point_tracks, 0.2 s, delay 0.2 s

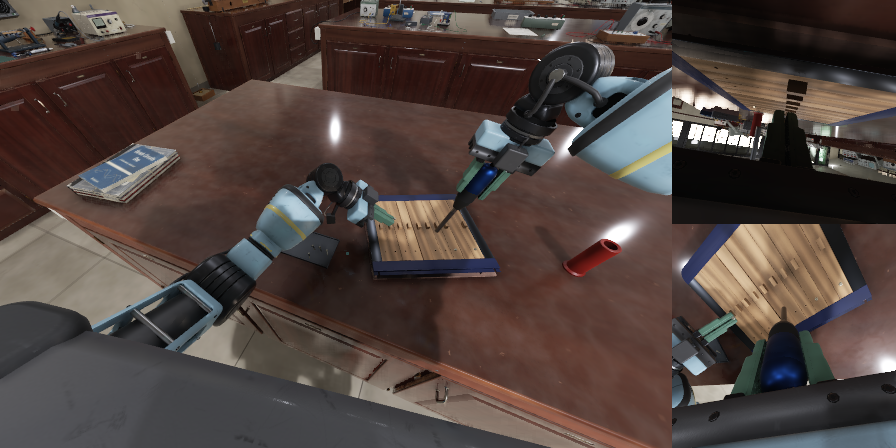R 283 -73 463, -17 63 76, 92 38 -11, 35. L 142 -11 605, 81 43 38, 10 -76 64, 2. Base. Head 12 50. Camera 521, 0 -65 -76
0: (517.5, 134.1, 0.372)
1: (458.7, 183.2, 0.466)
2: (484.8, 192.8, 0.460)
10: (352.6, 197.6, 0.559)
11: (387.3, 215.8, 0.612)
12: (387.7, 221.9, 0.598)
base: (0.000, 0.000, 0.000)
head: (0.202, 0.866)

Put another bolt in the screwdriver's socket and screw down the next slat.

0: (495.4, 122.1, 0.392)
1: (435.2, 166.3, 0.477)
2: (452.4, 177.6, 0.480)
10: (352.6, 197.6, 0.559)
11: (387.3, 215.6, 0.612)
12: (387.7, 222.1, 0.597)
